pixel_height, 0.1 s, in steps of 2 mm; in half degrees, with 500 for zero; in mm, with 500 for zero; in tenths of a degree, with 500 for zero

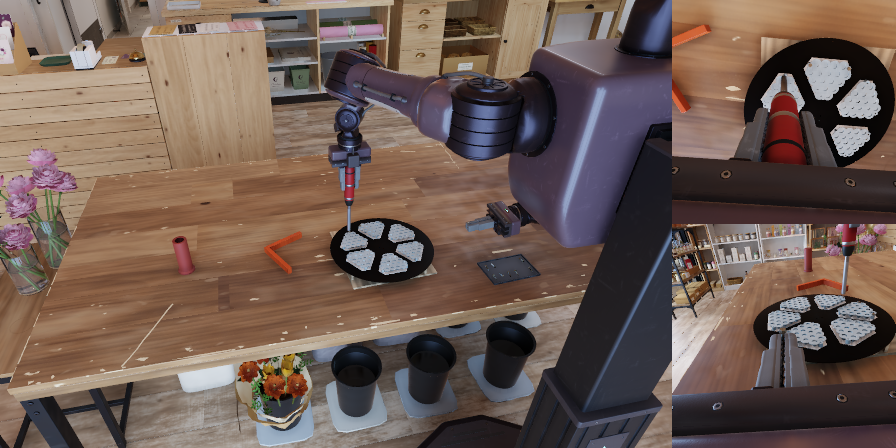R 375 762 1066, -97 13 -20, -20 0 98, 2. L 32 674 1157, 0 100 0, 97 0 25, 29. Base. Camera 1644, -1 58 82, 100 1 0

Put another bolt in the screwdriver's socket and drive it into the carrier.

R470225441500500500498 L349182488500500500471
